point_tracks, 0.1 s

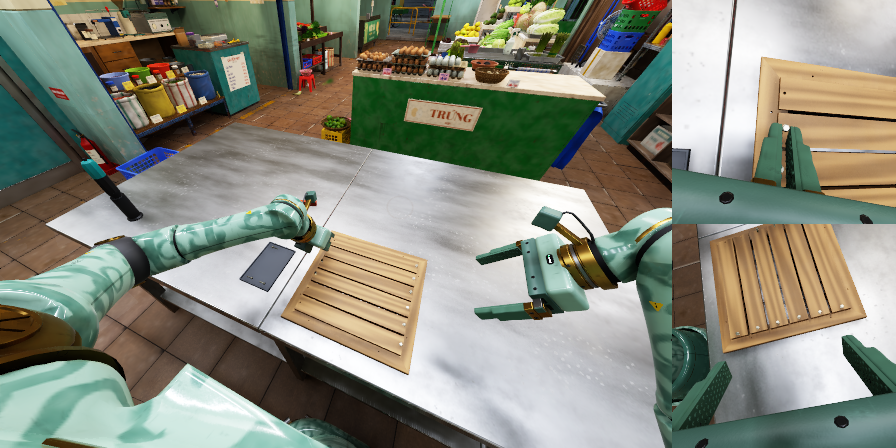R 272 109 410, -53 39 75, 42 -64 64, 110. L -33 56 639, 35 34 87, 85 28 -45, 6. Base. Head 23 46. Camera 562, 0 -70 -72
0: (570.1, 266.3, 0.320)
1: (483.8, 314.7, 0.369)
2: (483.5, 256.4, 0.451)
10: (303.9, 229.5, 0.535)
11: (327.4, 244.3, 0.634)
12: (319.9, 241.3, 0.645)
base: (0.000, 0.000, 0.000)
head: (0.404, 0.796)

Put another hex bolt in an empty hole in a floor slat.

0: (570.1, 266.3, 0.320)
1: (483.7, 314.7, 0.369)
2: (483.4, 256.4, 0.452)
10: (306.1, 233.6, 0.542)
11: (327.8, 246.5, 0.644)
12: (322.1, 244.0, 0.652)
head: (0.406, 0.795)
